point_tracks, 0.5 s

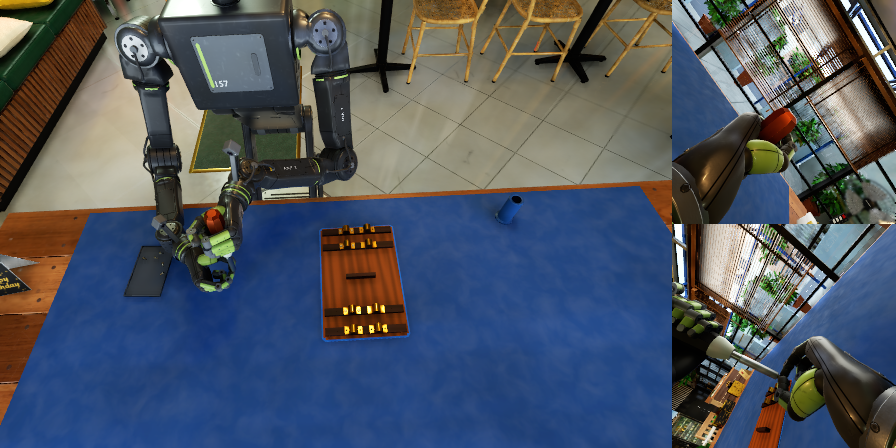R -226 111 763, 100 -2 -9, -4 85 -53, 0, tips 19 39 107, 20 51 108, 7 45 63, -10 42 57, -22 41 52. L -266 43 592, -72 51 -47, -70 -56 45, 0, tips 35 -64 102, 20 -38 68, 5 -36 68, -9 -32 64, -21 -30 62. Base. Camera 824, -2 -53 -85
0: (185.9, 271.7, 0.774)
1: (236.8, 267.6, 0.768)
2: (235.2, 275.7, 0.757)
3: (0.019, 0.039, 0.107)
4: (0.020, 0.051, 0.108)
5: (0.007, 0.045, 0.063)
6: (-0.010, 0.042, 0.057)
7: (-0.022, 0.041, 0.052)
10: (242.4, 213.6, 0.649)
11: (182.2, 244.1, 0.597)
12: (187.8, 250.8, 0.588)
13: (0.035, -0.064, 0.102)
14: (0.020, -0.038, 0.068)
15: (0.005, -0.036, 0.068)
16: (-0.009, -0.032, 0.064)
17: (-0.021, -0.030, 0.062)
base: (0.000, 0.000, 0.000)

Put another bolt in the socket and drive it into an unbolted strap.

0: (185.9, 271.7, 0.774)
1: (236.9, 267.6, 0.768)
2: (235.2, 275.7, 0.757)
3: (0.020, 0.043, 0.104)
4: (0.020, 0.048, 0.106)
6: (-0.011, 0.042, 0.057)
7: (-0.021, 0.041, 0.052)
10: (243.5, 214.2, 0.647)
11: (182.0, 242.7, 0.598)
12: (187.1, 249.7, 0.589)
13: (0.035, -0.066, 0.102)
14: (0.021, -0.048, 0.058)
15: (0.005, -0.046, 0.059)
16: (-0.011, -0.043, 0.053)
17: (-0.021, -0.040, 0.047)
